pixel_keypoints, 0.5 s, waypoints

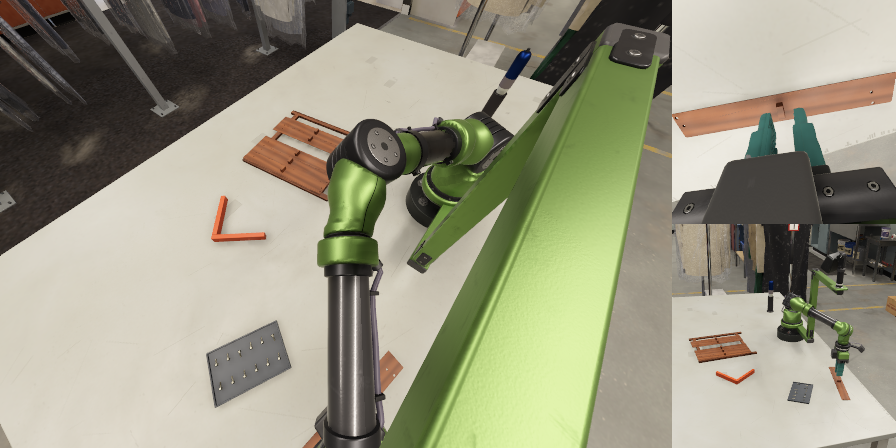R 15 321 362, 1 47 88, 75 -58 30, 22. Camera 528, 0 -48 -88

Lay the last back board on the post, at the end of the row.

R509835617499808586516778583
